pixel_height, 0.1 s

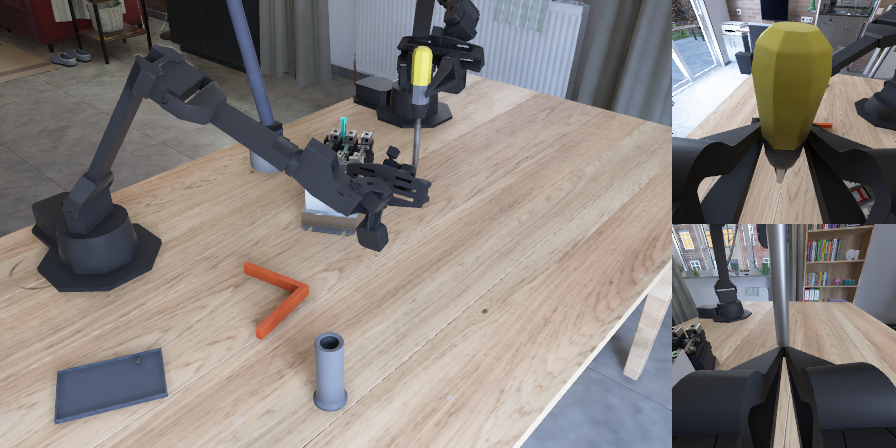R 132 513 973, 56 20 80, 82 -3 -57, 2. L 137 367 986, -46 45 -77, -85 2 52, 30. Camera 664, 0 54 84, 100 1 0

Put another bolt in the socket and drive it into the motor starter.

R411171150500500500498 L419091295500500501489
